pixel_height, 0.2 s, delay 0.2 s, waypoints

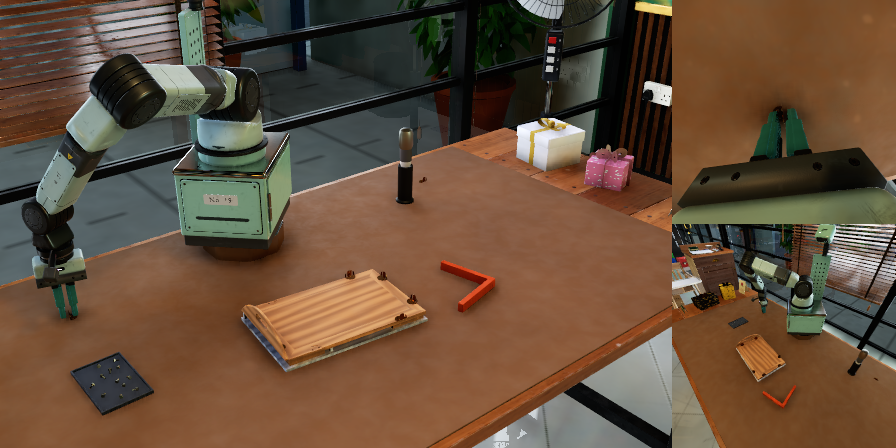R -569 859 1347, 0 100 0, -93 0 -37, 13. Camera 875, -1 45 89, 100 2 0

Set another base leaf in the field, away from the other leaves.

R067309015500500500487
